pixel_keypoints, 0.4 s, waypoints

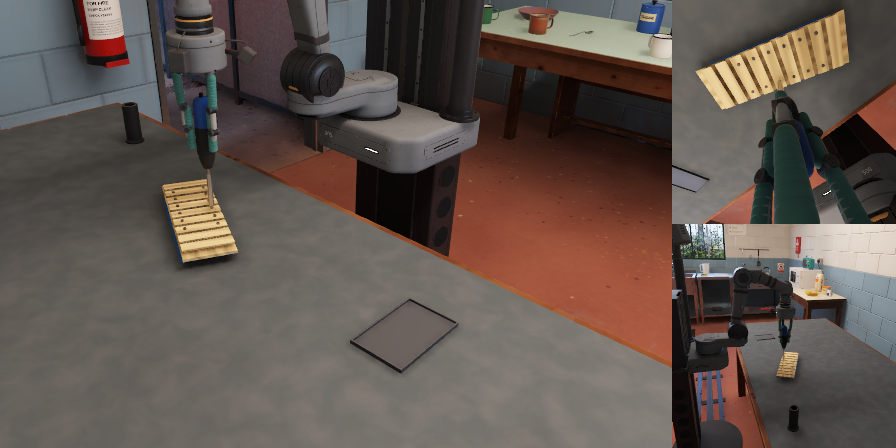R -243 -156 1160, -1 87 49, -68 -36 64, 34. Base. Camera 612, 1 -87 -49

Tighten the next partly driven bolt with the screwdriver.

R363281501375381505364372497
